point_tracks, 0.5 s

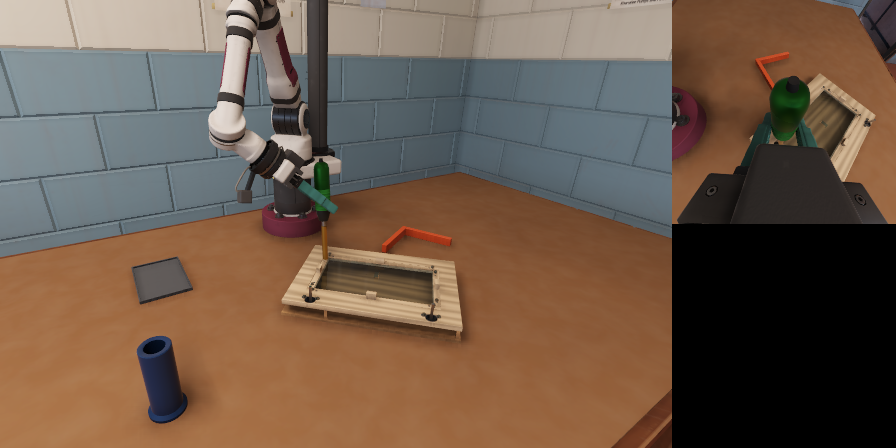R -18 -39 764, 70 51 50, 42 27 -86, 31. Camera 426, 2 -91 -40
0: (281.1, 169.9, 0.704)
1: (321.2, 201.3, 0.786)
2: (331.2, 207.0, 0.742)

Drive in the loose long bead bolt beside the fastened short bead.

0: (277.9, 169.4, 0.724)
1: (321.3, 202.8, 0.787)
2: (325.1, 204.0, 0.769)
